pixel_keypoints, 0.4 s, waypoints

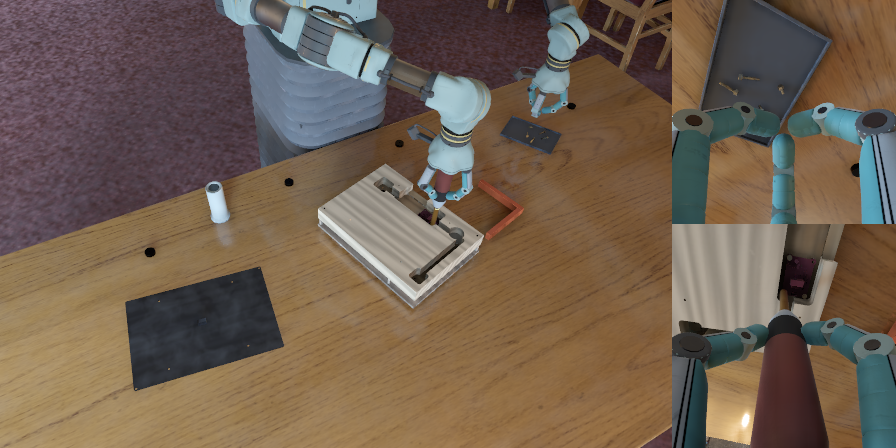R 228 -70 1135, 0 64 77, 93 -29 24, 25, tips 0 -22 144, 21 12 145, -14 8 143. L 567 -312 1487, -1 64 77, -40 -71 58, 9, tips 0 12 132, 11 -6 133, -11 -6 132. Base. Camera 1002, 1 -64 -77

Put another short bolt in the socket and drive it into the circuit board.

R614395511598460511610453508t498523488i468482478m524486482 L714278500696327502705339498t500500500i500500500m500500500 B500500500
